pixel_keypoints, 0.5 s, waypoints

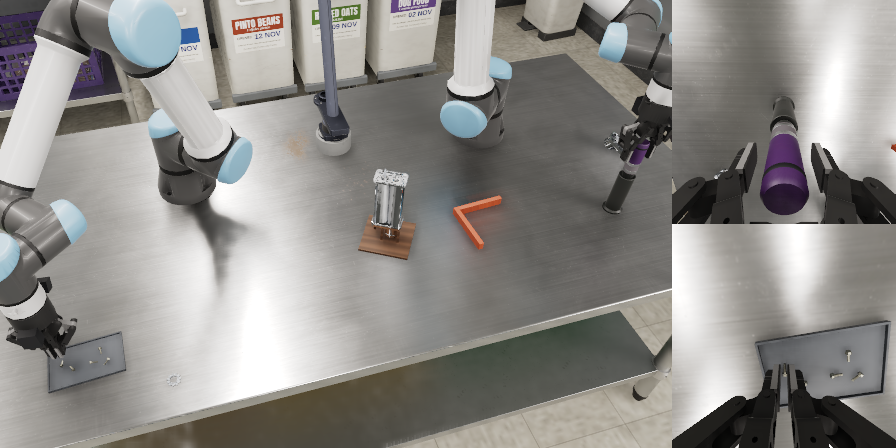R -556 245 1149, 1 69 72, 98 -13 12, 7. L 704 -169 1355, 0 70 72, -96 21 -20, 54. Camera 1043, -1 -70 -72

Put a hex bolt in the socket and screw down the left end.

R196630500211685500229681500 L819326500796392504803389496
